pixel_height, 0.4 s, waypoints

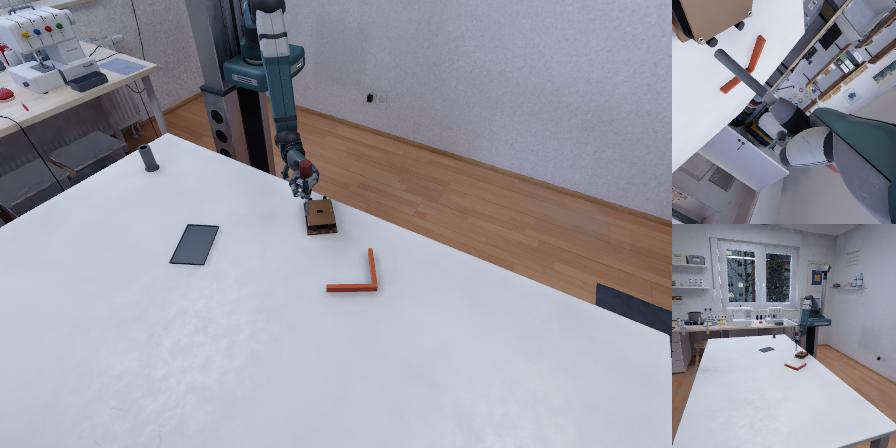R -98 595 700, -34 0 -94, 94 -6 -34, 0, tips 35 65 102, 20 40 65, 5 40 64. Base. Camera 780, 1 71 70, 100 -2 0

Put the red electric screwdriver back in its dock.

R297176200501496500500t500501500i502509494m500506495 B500500500
